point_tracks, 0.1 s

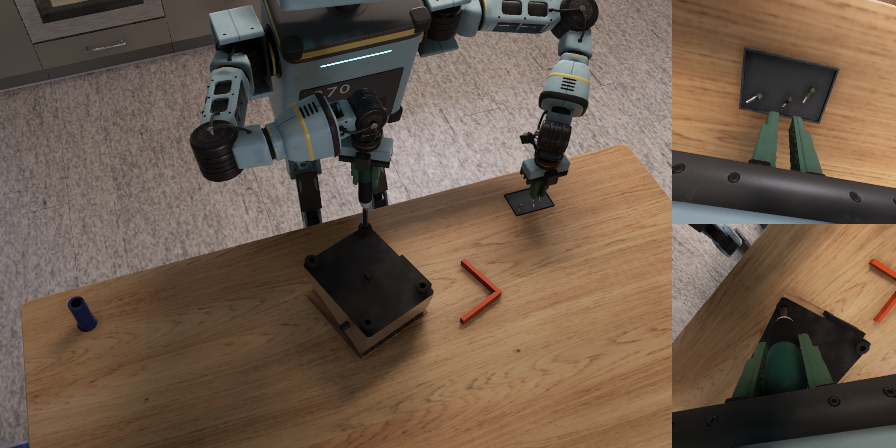R 66 -100 1640, 2 62 79, 98 16 -15, 33. L 535 -83 1934, 3 62 78, 96 -24 15, 14. Base. Camera 2300, -2 -62 -79
0: (364.9, 141.0, 1.545)
1: (353.1, 176.9, 1.644)
2: (376.0, 180.4, 1.636)
10: (545.8, 160.5, 1.839)
11: (542.5, 190.2, 1.936)
12: (530.9, 193.0, 1.931)
base: (0.000, 0.000, 0.000)

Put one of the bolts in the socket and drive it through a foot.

0: (364.9, 141.3, 1.546)
1: (360.2, 178.3, 1.642)
2: (368.9, 179.6, 1.639)
10: (545.8, 160.5, 1.839)
11: (542.5, 190.1, 1.936)
12: (530.9, 193.0, 1.931)
